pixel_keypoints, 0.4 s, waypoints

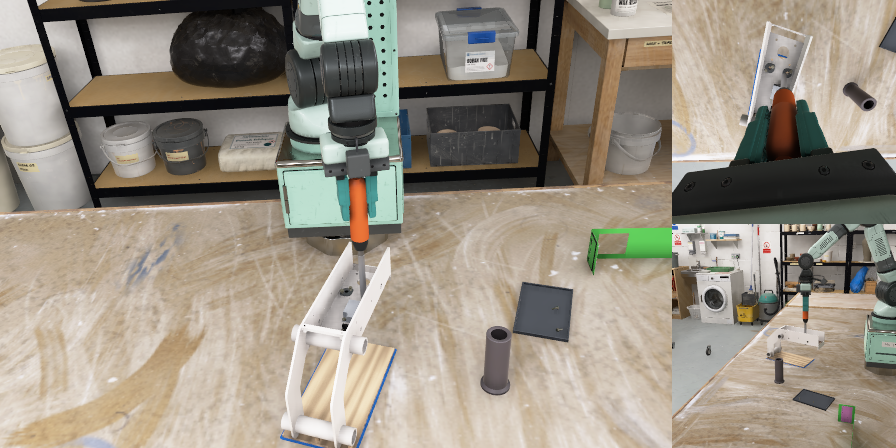R 34 -24 995, 7 84 54, 99 -13 6, 30. Camera 1579, -8 -84 -54

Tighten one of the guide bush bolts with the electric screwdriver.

R516375503515481504528478502
